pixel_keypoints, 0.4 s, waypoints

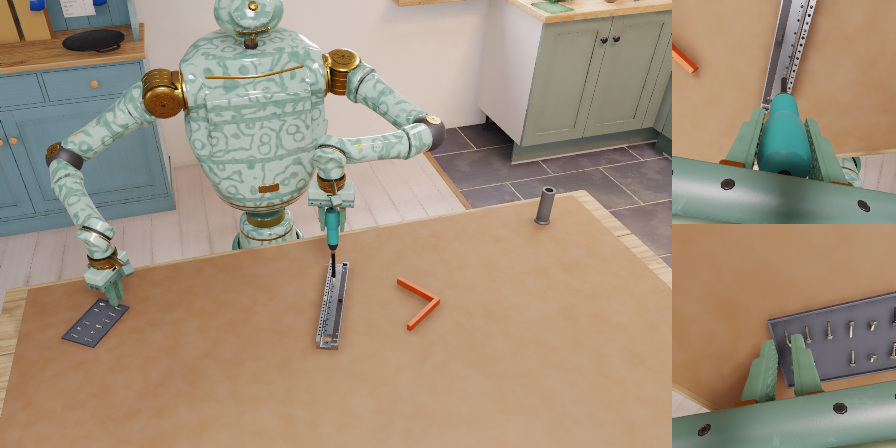R -566 191 1545, 1 80 60, -33 57 -75, 15. L -9 5 1508, 2 80 60, -100 -4 8, 37. Base. Camera 1108, -1 -80 -60

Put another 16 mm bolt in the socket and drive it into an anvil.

R270556500 L495444502486503502505504502
